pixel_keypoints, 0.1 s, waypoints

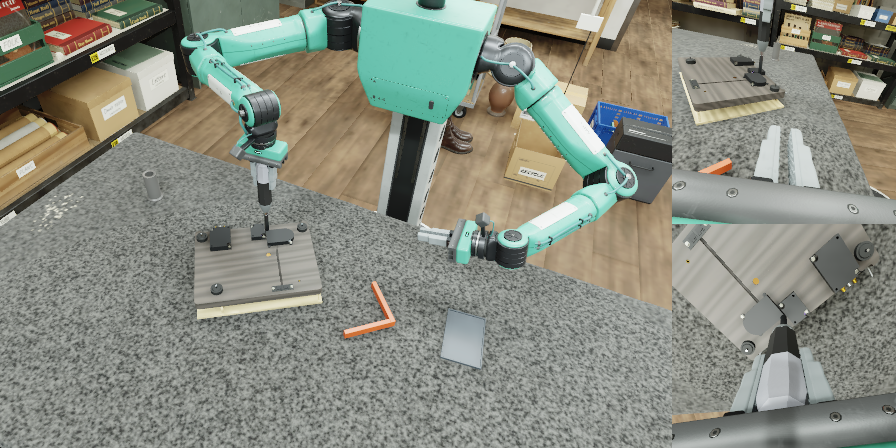R -179 -105 1184, -6 72 69, -95 -26 20, 32. L 219 26 1178, -90 -16 40, 41 -62 67, 9. Base. Camera 1751, 6 -72 -69

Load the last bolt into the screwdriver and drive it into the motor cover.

R426375499436438500421432498 L635526501588508503583522498 B500501500
